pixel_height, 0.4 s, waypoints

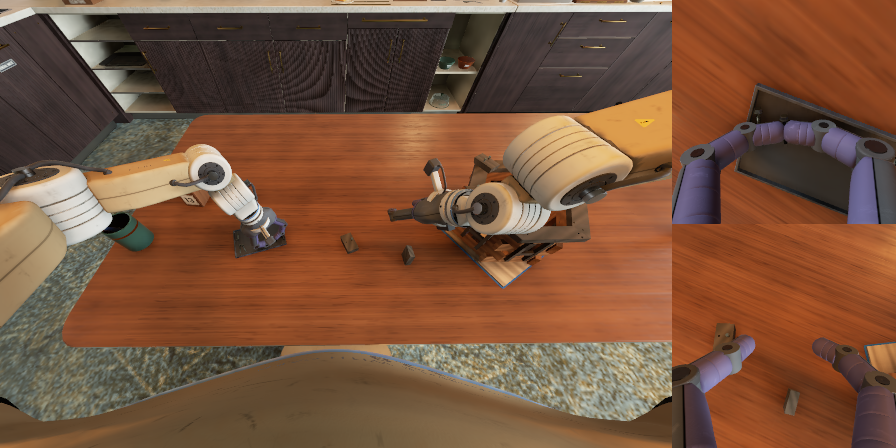R 159 402 324, -24 75 61, 92 -1 38, 48, tips 0 -33 146, 0 32 146. L -182 579 344, 14 98 12, -76 19 -62, 0, tips 0 7 130, 0 -6 131. Base. Head 0 55. Camera 582, 0 82 57, 100 0 0

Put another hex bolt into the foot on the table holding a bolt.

R404207181500500500501t500500500i500500500 L273237009499500502500t500502500i500499500 B500500500 E500500
